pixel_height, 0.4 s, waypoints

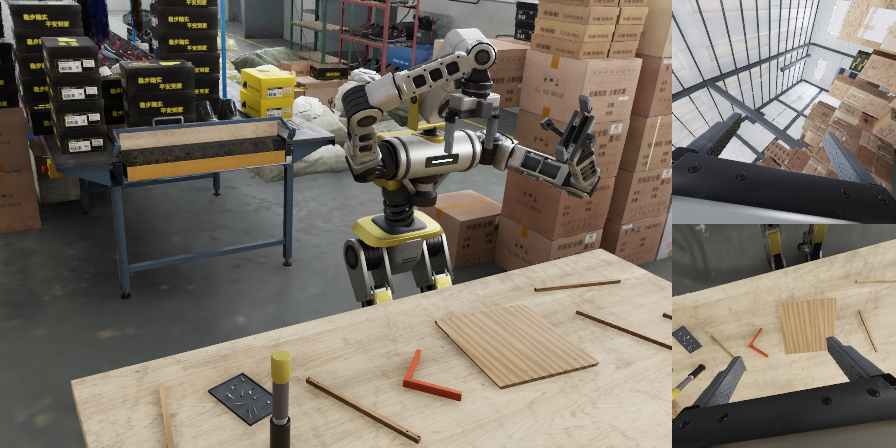R 331 403 1440, 0 100 0, 88 0 48, 110. L 533 323 1364, -43 -50 -75, -40 85 -34, 110. Base. Camera 897, 2 39 92, 100 -5 0

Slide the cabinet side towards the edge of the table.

R468145495 L583186446584503575500
